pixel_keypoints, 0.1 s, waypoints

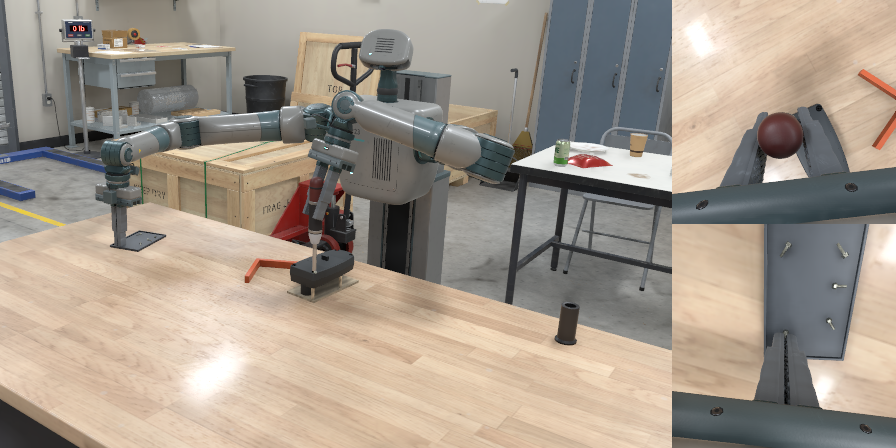R -625 51 2075, -5 96 28, 90 16 -40, 2. L -52 -28 1691, -32 94 10, -57 -28 77, 33. Camera 730, 3 -95 -31

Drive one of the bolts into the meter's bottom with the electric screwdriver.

R283466501283525499287527501 L493406499473476495481481503
